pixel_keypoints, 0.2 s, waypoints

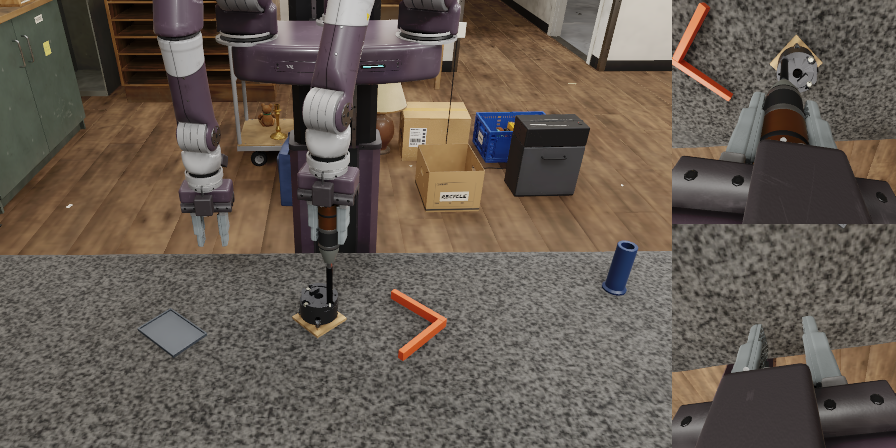R -246 28 1127, 0 85 53, -100 1 -2, 36. L -12 16 981, 0 85 53, -97 -13 21, 37. Base. Camera 748, 0 -85 -53

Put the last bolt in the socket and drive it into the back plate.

R370441500 L491424502480513501505518503 B500500500
